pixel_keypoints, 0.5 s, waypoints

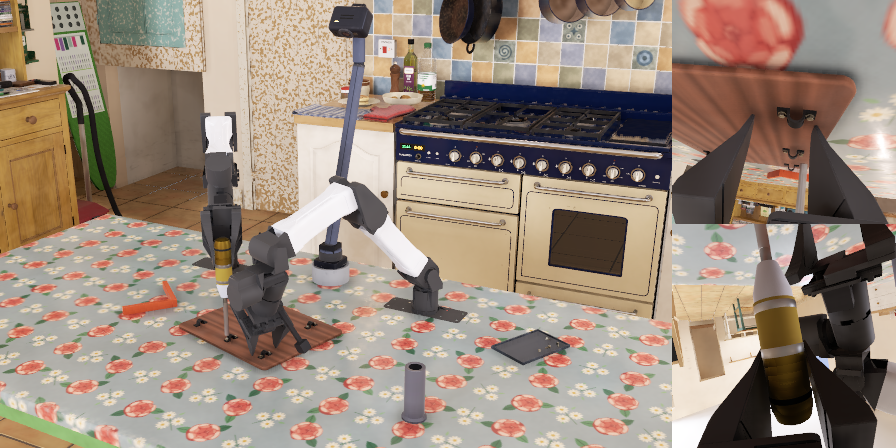R -243 82 1768, 12 72 -69, 99 -5 13, 36. L -155 266 1774, -28 67 69, -83 20 -53, 56. Camera 1600, -1 -95 -32

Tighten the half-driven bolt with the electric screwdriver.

R386496503376556503398554503 L441632501415687501442674499
